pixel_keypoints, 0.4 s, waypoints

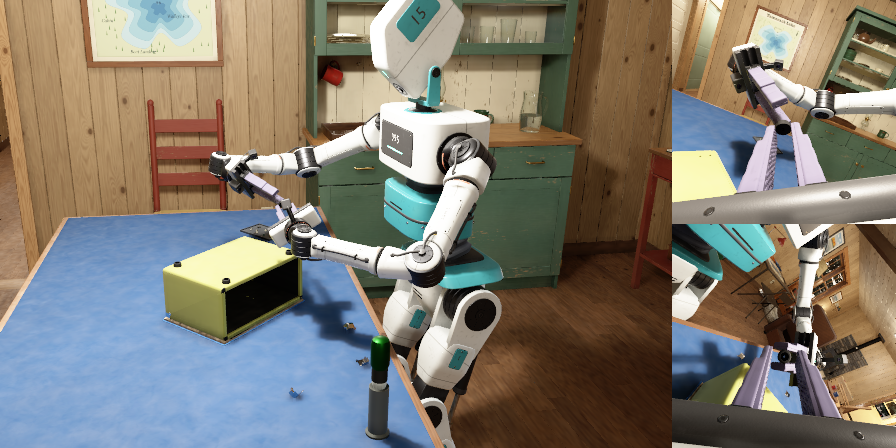R -167 -77 1911, 71 40 -58, -32 -55 -77, 32. L -142 -46 1879, -25 -35 90, 85 -53 3, 20. Base. Camera 829, 1 -95 -33

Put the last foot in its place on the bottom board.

R417439492448471491441454491 L456496500453469500443478500 B500500500
